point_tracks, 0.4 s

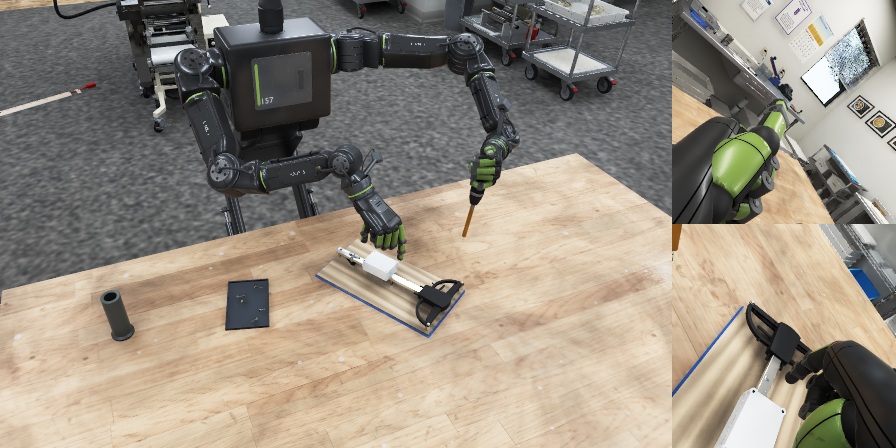R 107 53 1234, -3 80 60, 80 38 -47, 57, tips 15 -3 124, 15 96 125, 6 44 74, -10 40 66, -21 39 60. L 274 -127 1182, -93 23 -29, -37 -48 79, 0, tips 54 -100 78, 23 -46 56, 5 -32 57, -11 -28 52, -28 -41 73. Base. Camera 907, 1 -79 -62
0: (385.7, 203.0, 1.163)
1: (367.5, 239.1, 1.252)
2: (395.4, 252.4, 1.216)
3: (0.015, -0.003, 0.124)
4: (0.015, 0.096, 0.125)
5: (0.006, 0.044, 0.074)
6: (-0.010, 0.040, 0.066)
7: (-0.021, 0.039, 0.060)
10: (503.5, 155.6, 1.217)
11: (455.8, 164.0, 1.190)
12: (460.8, 167.6, 1.174)
13: (0.054, -0.100, 0.078)
14: (0.023, -0.046, 0.056)
15: (0.005, -0.032, 0.057)
16: (-0.011, -0.028, 0.052)
17: (-0.028, -0.041, 0.073)
base: (0.000, 0.000, 0.000)

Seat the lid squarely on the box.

0: (385.6, 203.0, 1.163)
1: (367.4, 239.1, 1.253)
2: (395.4, 252.4, 1.216)
3: (0.015, -0.002, 0.124)
10: (501.2, 165.9, 1.234)
11: (453.7, 177.9, 1.213)
12: (458.5, 181.5, 1.196)
14: (0.023, -0.048, 0.055)
15: (0.005, -0.033, 0.057)
16: (-0.011, -0.029, 0.050)
17: (-0.027, -0.042, 0.071)
